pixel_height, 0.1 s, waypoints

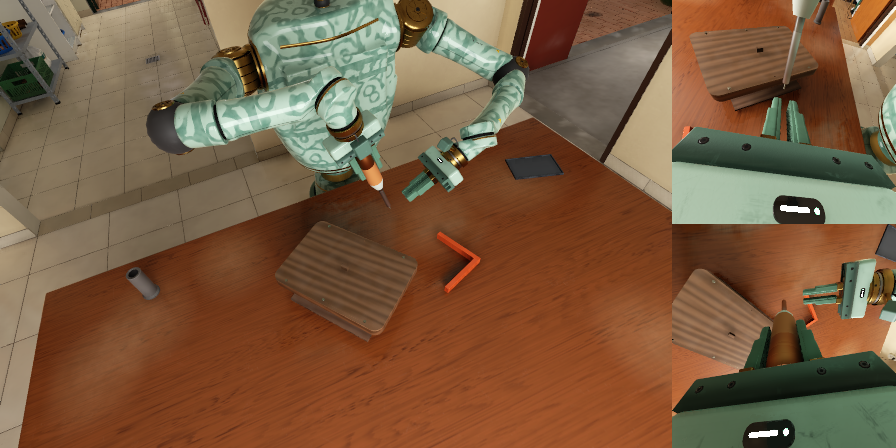R 12 528 615, 29 95 13, 85 -32 41, 34. L 110 659 657, -80 50 -32, -37 0 93, 10. Base. Camera 840, -9 75 65, 99 11 0

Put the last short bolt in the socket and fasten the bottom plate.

R362170317484482528490 L409193181500500499501 B500500500
